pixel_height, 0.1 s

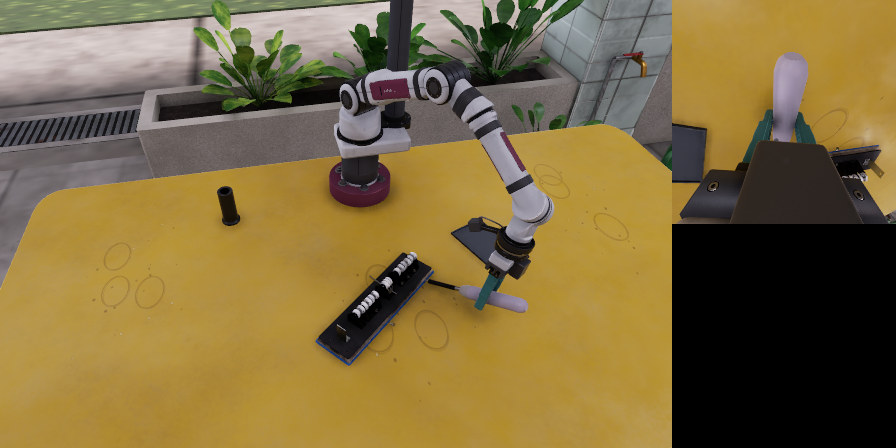R 295 815 642, -19 98 -8, -68 -19 -71, 30. Camera 860, -2 68 73, 100 2 0

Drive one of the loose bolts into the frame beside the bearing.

R483298045499500499470
